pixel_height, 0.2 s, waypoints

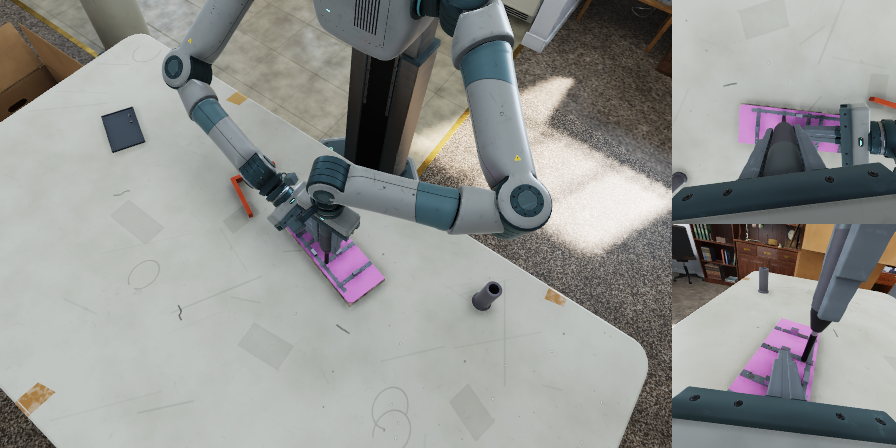R 16 1025 485, 70 48 -53, -60 -1 -80, 0. L 7 920 444, 0 100 1, -80 0 60, 37. Base. Camera 1056, 3 88 47, 100 -3 0

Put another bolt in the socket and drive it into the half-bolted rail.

R329245024502500502500 L326241132500501499463 B500500500
